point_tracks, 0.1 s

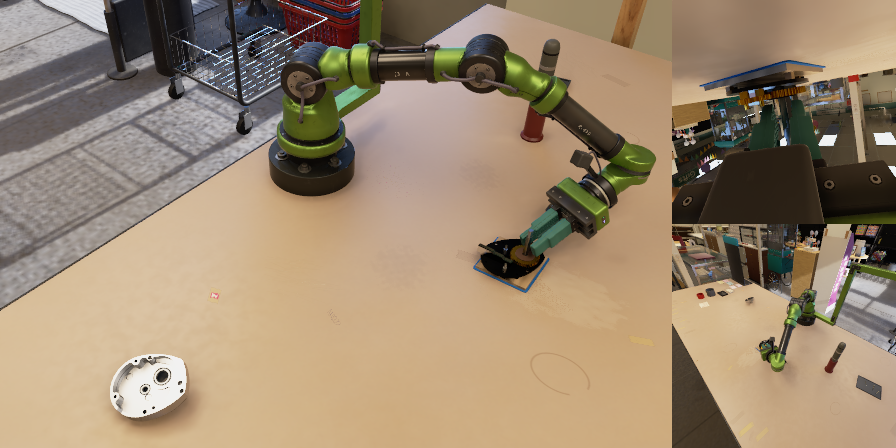R 331 31 1163, -79 61 -6, 49 58 -66, 16. Camera 841, 0 -75 -66
0: (587.3, 198.2, 1.170)
1: (524.9, 235.0, 1.174)
2: (539.4, 247.8, 1.151)

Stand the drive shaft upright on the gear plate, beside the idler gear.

0: (587.3, 198.2, 1.170)
1: (523.4, 233.7, 1.177)
2: (541.0, 249.2, 1.148)
